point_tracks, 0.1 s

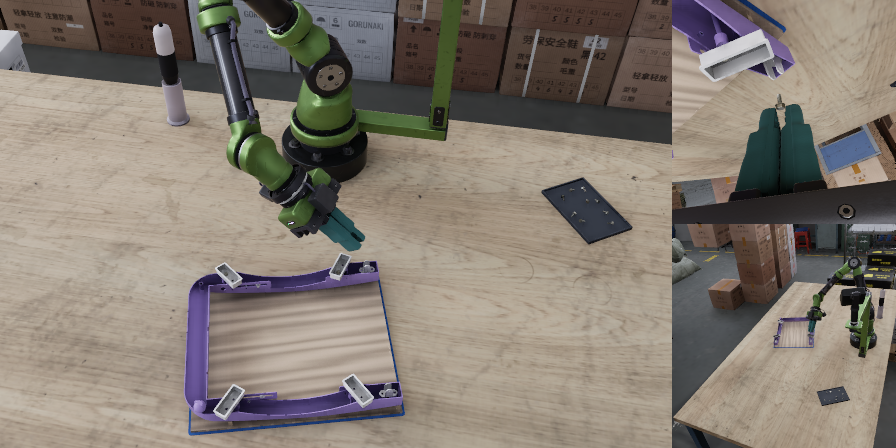R 26 25 1173, 69 60 40, 41 -78 47, 6. Camera 961, 0 -70 -71
0: (298.0, 192.4, 1.125)
1: (348.4, 245.4, 1.167)
2: (354.8, 232.7, 1.179)

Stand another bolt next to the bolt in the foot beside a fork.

0: (287.3, 202.5, 1.135)
1: (339.5, 253.4, 1.175)
2: (345.6, 240.5, 1.188)
